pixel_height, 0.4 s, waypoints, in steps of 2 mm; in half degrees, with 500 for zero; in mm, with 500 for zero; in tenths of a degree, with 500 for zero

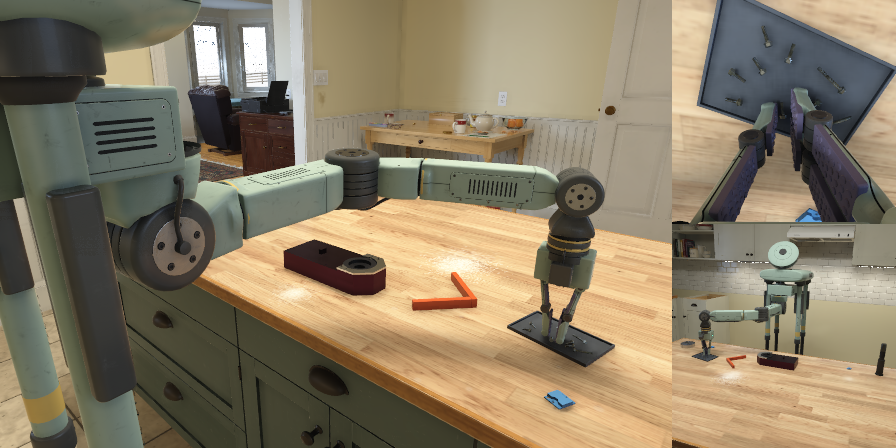R 379 432 706, 0 100 0, 84 0 -55, 11. Base. Camera 1222, 0 32 95, 100 1 0

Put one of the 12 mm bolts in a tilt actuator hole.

R553331390 B500500500
